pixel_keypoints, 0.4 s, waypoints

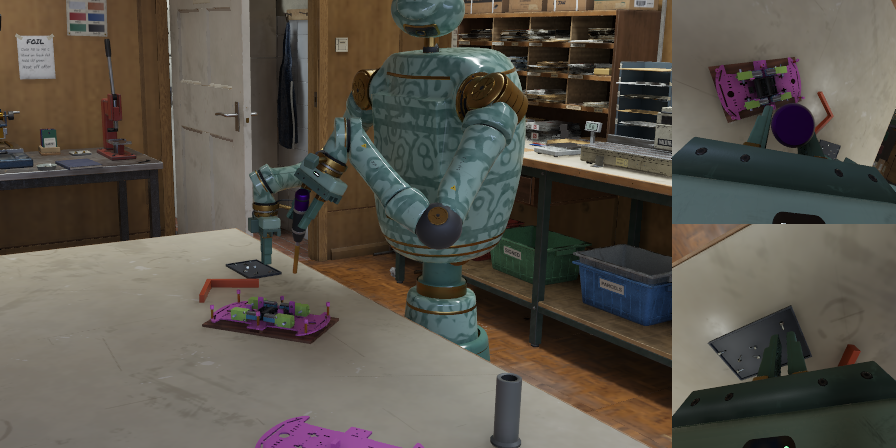R -185 93 2177, -1 97 23, 36 21 -91, 10. L -81 -12 1777, -51 84 18, -62 -51 59, 32. Base. Camera 626, 1 -97 -23

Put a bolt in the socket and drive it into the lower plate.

R429485500428547502433553498 L488419506454481505465496508 B500500500
